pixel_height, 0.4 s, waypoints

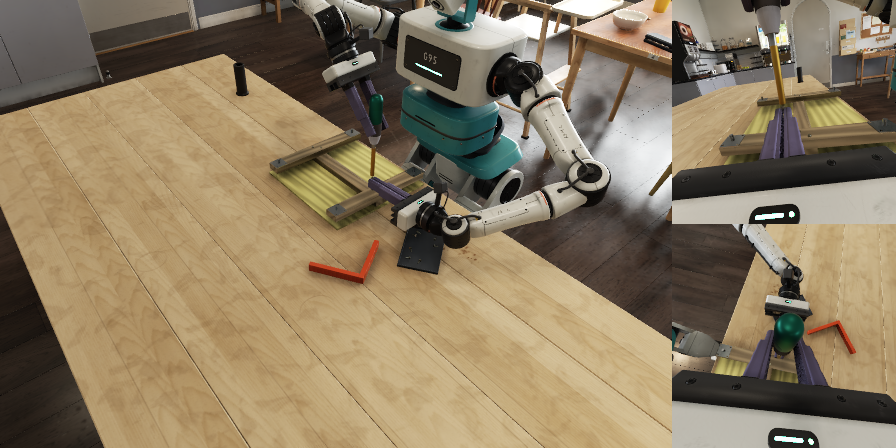R 92 594 1037, 42 79 -45, -73 0 -68, 32. L 95 752 1032, -66 3 75, 75 0 66, 2. Base. Camera 839, 0 65 76, 100 1 0

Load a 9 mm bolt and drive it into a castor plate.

R375130237500500500468 L374182087500500500498 B500500500
